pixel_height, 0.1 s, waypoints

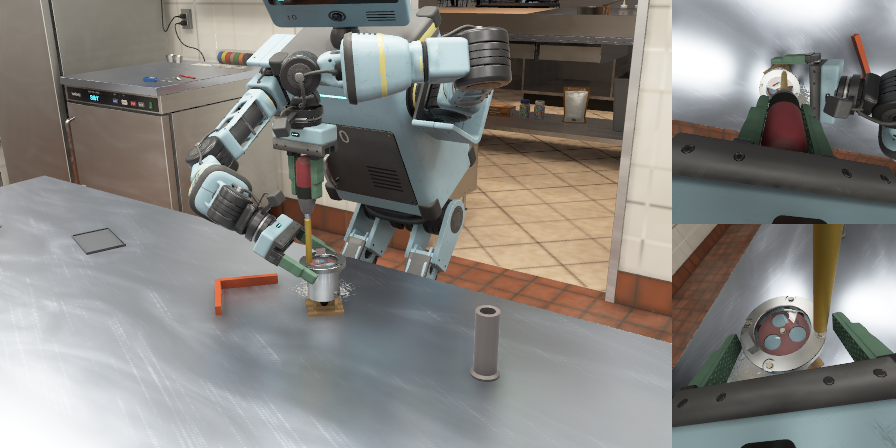R -47 539 1253, 83 49 -25, -29 0 -96, 108. L -64 377 1221, 0 100 1, -80 -1 60, 36. Base. Camera 630, -1 34 94, 100 3 0

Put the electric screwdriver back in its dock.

R319263092500501500499 L306188255499500499490 B500500500
